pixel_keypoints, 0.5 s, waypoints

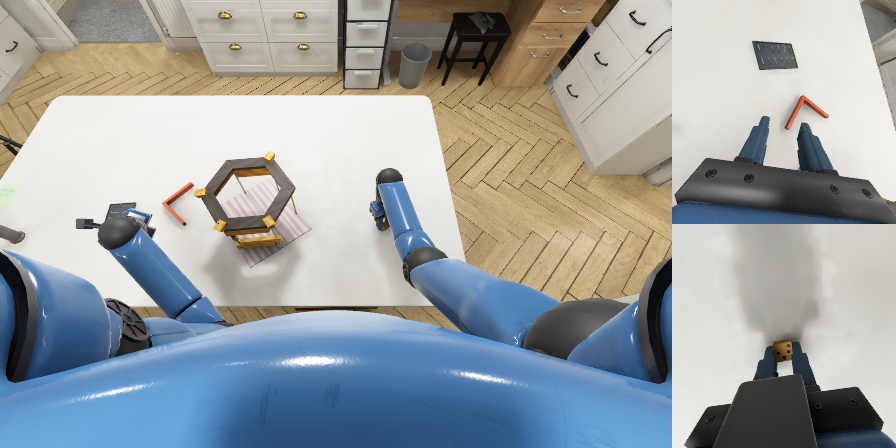R 171 1 982, 6 58 82, -94 32 -15, 24. L -561 5 778, -45 -7 89, 34 -93 10, 40. Base. Head 0 64. Camera 901, 0 -44 -90

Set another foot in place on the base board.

R542458389529482411524486407 L296507500 B500500500 E501500
